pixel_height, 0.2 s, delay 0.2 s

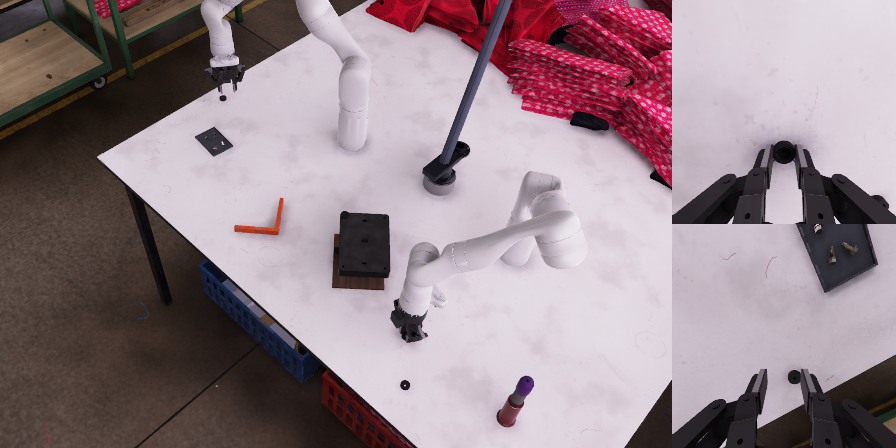R -320 1477 1776, 1 100 0, -98 1 -20, 37. L 242 1547 880, 0 100 0, 47 0 -88, 24. Camera 1573, 3 78 63, 100 -3 0

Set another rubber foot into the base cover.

R221083065500519501500 L406331027500500500494
